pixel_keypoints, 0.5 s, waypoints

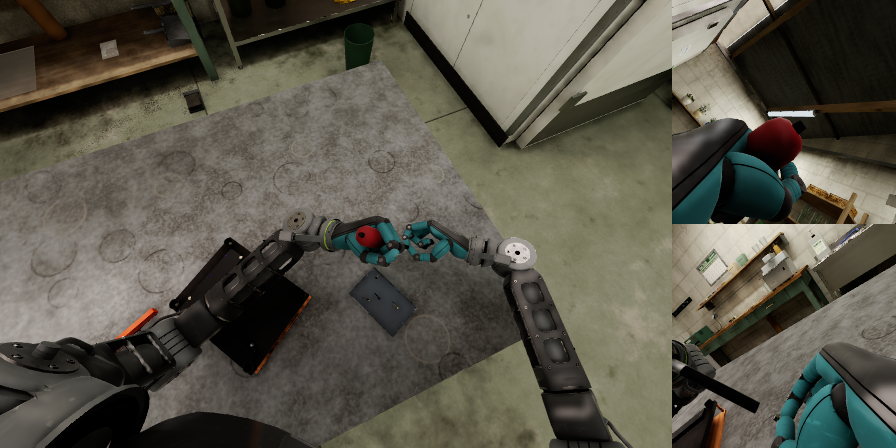R 157 59 651, -89 42 20, -34 -88 34, 0, tips 18 41 105, 19 54 107, 6 45 63, -10 44 56. L 99 72 449, 53 70 -49, -65 70 29, 0, tips 35 -64 103, 20 -39 67, 5 -38 67, -9 -35 61. Base. Camera 736, 0 -36 -93

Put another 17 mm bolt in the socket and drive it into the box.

R607485515571542490565534493t500504498i501496498m500500500r500500500 L519488497556572499565560499t499499499i501492491m501494492r499493494 B500500500
